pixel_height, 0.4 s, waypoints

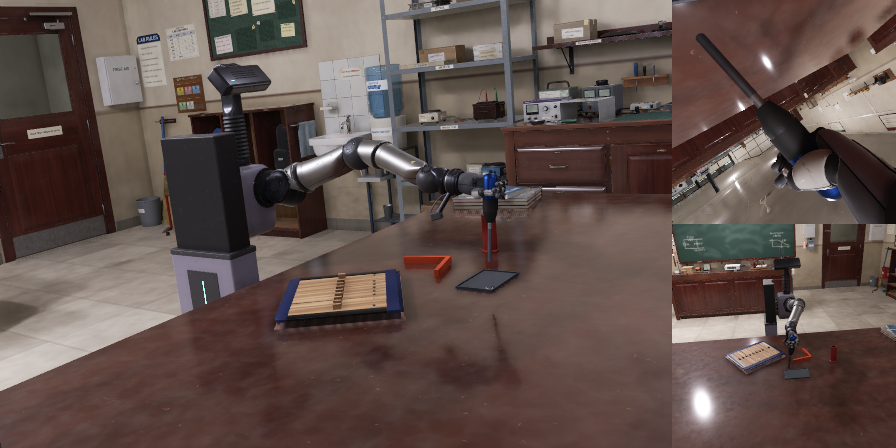R 331 299 1575, 22 -2 -98, 96 17 21, 0, tips 12 50 97, 17 40 99, 4 30 99, -9 39 95. Base. Camera 526, -2 20 98, 99 11 0

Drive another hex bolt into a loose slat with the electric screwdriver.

R489214185515511485500t508511495i499498500m500498499r500499500 B500500500
